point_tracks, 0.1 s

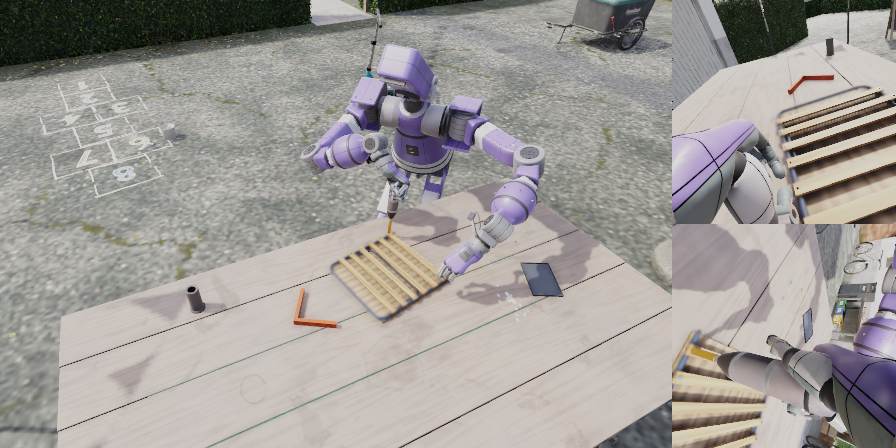R 192 -61 1425, -21 97 -15, 97 22 12, 0, tips 71 93 79, 21 35 82, 4 37 72, -12 43 47. L 346 156 1341, -19 58 80, 76 -42 49, 4, tips 18 -33 106, 18 -61 108, 6 -44 74, -10 -40 66. Base. Camera 1063, -1 -76 -64
0: (398.3, 171.4, 1.444)
1: (389.0, 204.3, 1.424)
2: (394.6, 205.6, 1.426)
3: (0.071, 0.093, 0.079)
4: (0.021, 0.035, 0.082)
5: (0.004, 0.037, 0.072)
6: (-0.012, 0.043, 0.047)
10: (459.8, 252.5, 1.246)
11: (446.2, 270.2, 1.347)
12: (441.3, 273.9, 1.335)
13: (0.018, -0.033, 0.106)
14: (0.018, -0.061, 0.108)
15: (0.006, -0.044, 0.074)
16: (-0.010, -0.040, 0.066)
base: (0.000, 0.000, 0.000)

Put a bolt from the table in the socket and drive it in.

0: (397.7, 171.5, 1.443)
1: (388.4, 204.4, 1.424)
2: (394.1, 205.8, 1.426)
3: (0.065, 0.095, 0.081)
4: (0.021, 0.034, 0.076)
5: (0.005, 0.039, 0.066)
6: (-0.013, 0.045, 0.046)
10: (459.8, 252.4, 1.246)
11: (446.2, 270.2, 1.347)
12: (441.3, 273.8, 1.335)
